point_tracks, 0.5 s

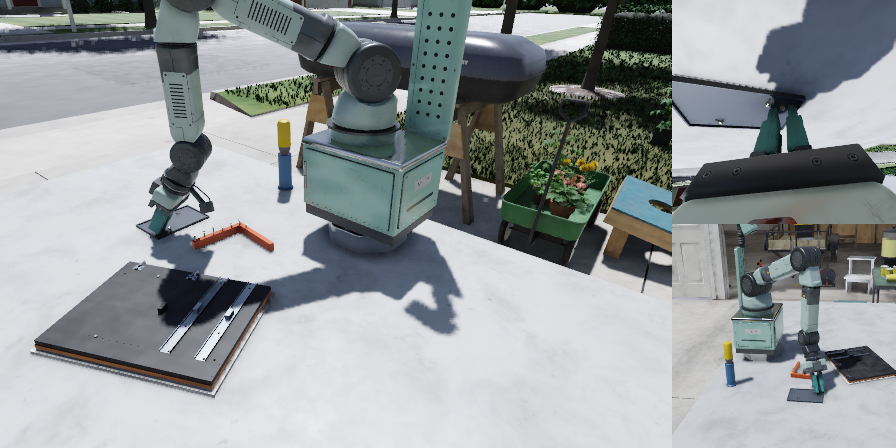R -424 2 1012, -52 70 49, -18 47 -87, 13. Camera 527, 3 -88 -48
0: (174.3, 186.5, 0.954)
1: (161.2, 220.6, 1.027)
2: (153.6, 227.1, 0.998)

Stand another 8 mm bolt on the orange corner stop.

0: (174.2, 187.4, 0.955)
1: (160.7, 221.7, 1.027)
2: (153.8, 227.7, 1.000)
